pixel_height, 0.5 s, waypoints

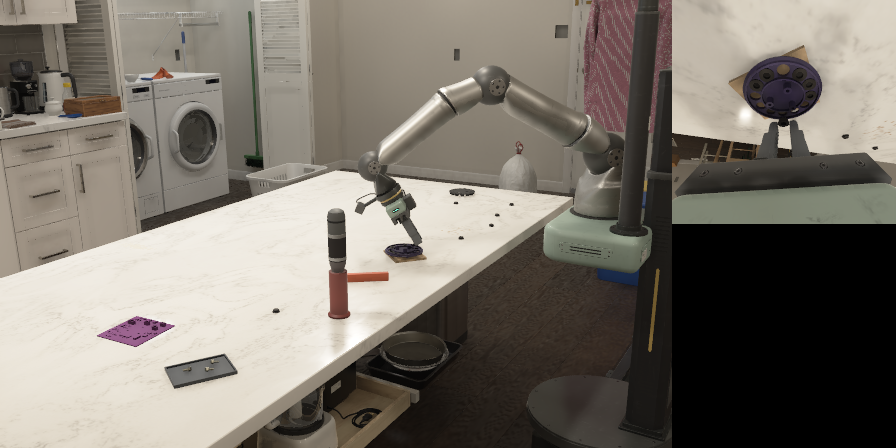R 194 557 1777, 50 86 -3, 8 -1 100, 16. Base. Camera 604, -1 28 96, 100 3 0

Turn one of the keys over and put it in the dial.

R418242035499501501492
